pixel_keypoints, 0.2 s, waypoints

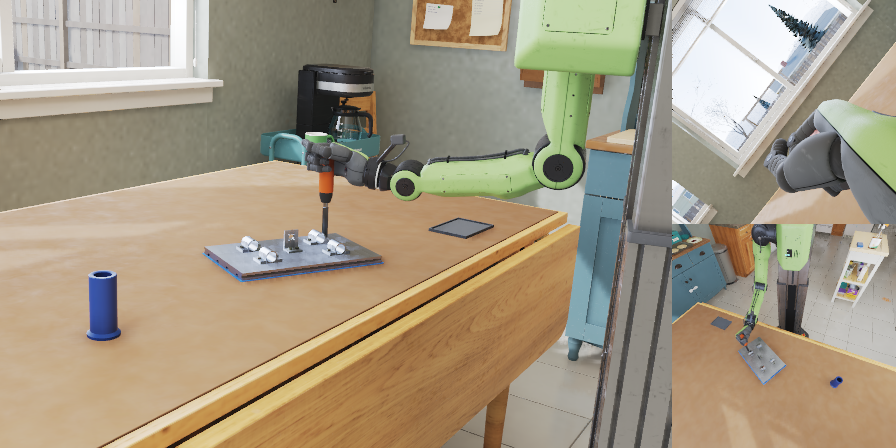R -72 -136 1576, -93 0 -37, -35 -36 87, 0, tips 35 65 102, 20 40 65, 5 39 65, -10 37 59. Base. Camera 466, 5 -97 -25

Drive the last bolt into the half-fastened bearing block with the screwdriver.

R518403500464403500461398500t499500500i501507493m500508494r499508496 B500500500
